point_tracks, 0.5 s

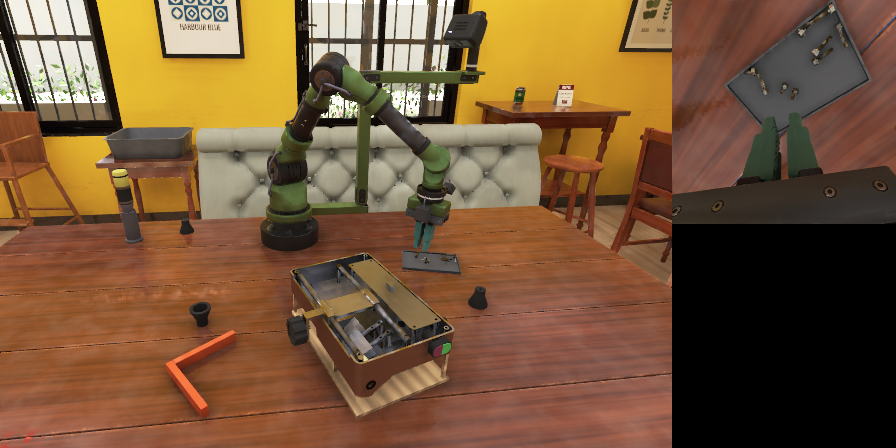R 220 50 1027, -6 90 43, 83 29 -48, 13. Camera 535, 1 -91 -42
0: (428.7, 199.1, 0.975)
1: (415.2, 240.5, 1.035)
2: (427.2, 244.5, 1.019)

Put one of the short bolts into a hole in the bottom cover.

0: (429.8, 196.1, 0.974)
1: (420.3, 237.6, 1.037)
2: (428.7, 242.8, 1.011)
